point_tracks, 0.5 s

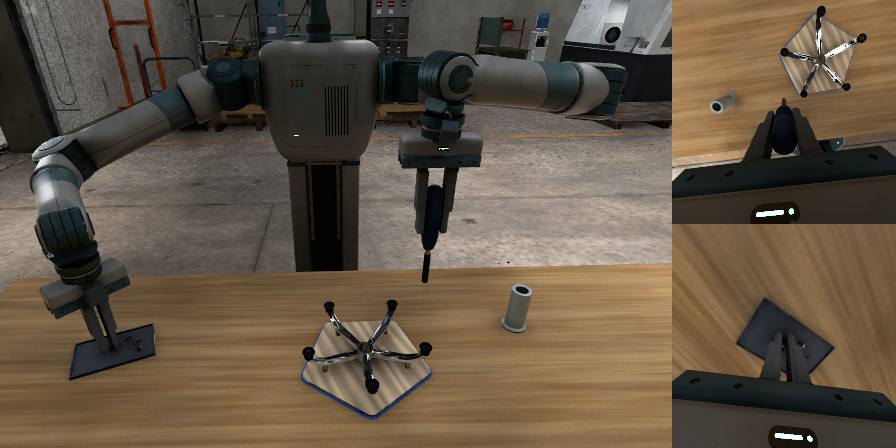R -454 239 790, 2 89 46, 63 -37 68, 8. L 175 2 727, 1 89 46, -100 2 -1, 31. Camera 586, -1 -89 -46
0: (89.6, 294.6, 0.735)
1: (100.4, 347.1, 0.781)
2: (115.0, 338.9, 0.800)
10: (436.8, 161.5, 0.672)
11: (416.2, 224.5, 0.727)
12: (443.8, 223.9, 0.728)

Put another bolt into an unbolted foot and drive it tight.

0: (90.4, 257.2, 0.704)
1: (110.6, 313.9, 0.749)
2: (119.3, 307.3, 0.765)
10: (437.0, 161.0, 0.672)
11: (420.6, 223.9, 0.727)
12: (439.6, 223.5, 0.727)
